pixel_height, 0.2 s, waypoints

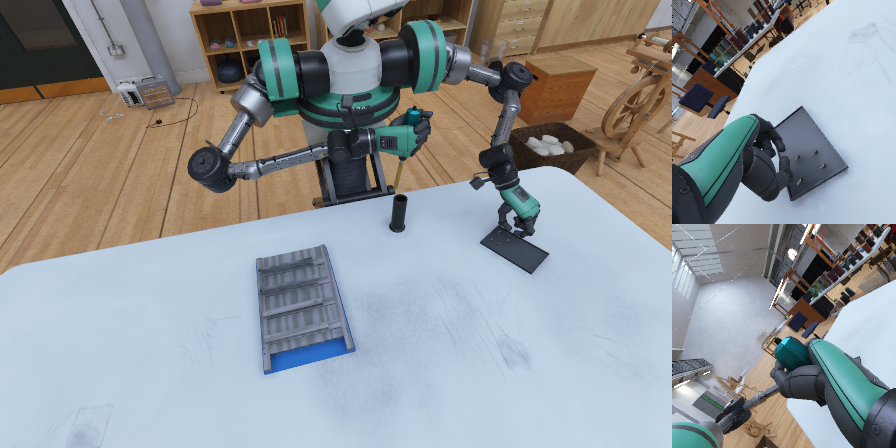R 198 369 708, 75 -4 66, 65 -9 -75, 0, tips 36 63 103, 20 37 72, 5 36 73, -9 32 70, -21 29 69. L 455 664 600, 6 100 -7, -61 9 79, 0, tips 17 -36 106, 18 -58 108, 6 -44 74, -10 -40 66, -21 -39 59. Base. Camera 694, -4 71 70, 100 5 0

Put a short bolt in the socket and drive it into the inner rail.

R426118325499500501500t498510494i500506479m499507477r499510476l499509476 L511231033499519499500t500500500i500501500m500500500r500500499l501500499
